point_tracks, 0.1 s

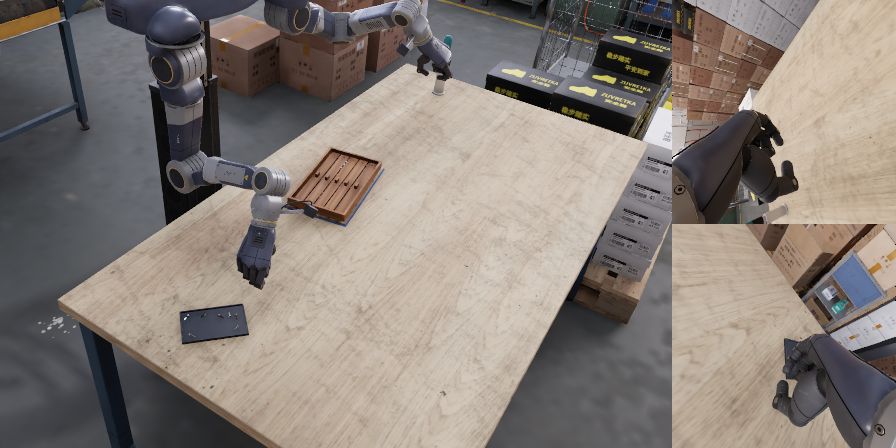R -172 135 1508, -8 75 66, -20 63 -75, 4, tips 17 33 106, 18 60 108, 7 44 74, -10 40 66, -21 39 60. L 290 -441 1931, -2 45 89, -93 -34 15, 13, tips 18 -27 106, 17 -67 107, 7 -43 74, -10 -40 66, -21 -39 59. Base. Camera 1115, 7 -78 -62
0: (262.0, 243.2, 1.429)
1: (263.2, 276.9, 1.517)
2: (260.3, 283.9, 1.500)
3: (0.017, 0.033, 0.106)
4: (0.018, 0.060, 0.108)
5: (0.007, 0.044, 0.074)
6: (-0.010, 0.040, 0.066)
7: (-0.021, 0.039, 0.060)
10: (438.0, 48.6, 1.824)
11: (426.3, 74.7, 1.933)
12: (436.7, 78.0, 1.928)
13: (0.018, -0.027, 0.106)
14: (0.017, -0.067, 0.107)
15: (0.007, -0.043, 0.074)
16: (-0.010, -0.040, 0.066)
17: (-0.021, -0.039, 0.059)
base: (0.000, 0.000, 0.000)

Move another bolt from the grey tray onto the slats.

0: (242.9, 254.5, 1.411)
1: (246.4, 288.4, 1.498)
2: (242.2, 295.3, 1.481)
3: (0.017, 0.034, 0.107)
7: (-0.021, 0.039, 0.059)
13: (0.018, -0.027, 0.107)
15: (0.007, -0.043, 0.075)
16: (-0.010, -0.040, 0.065)
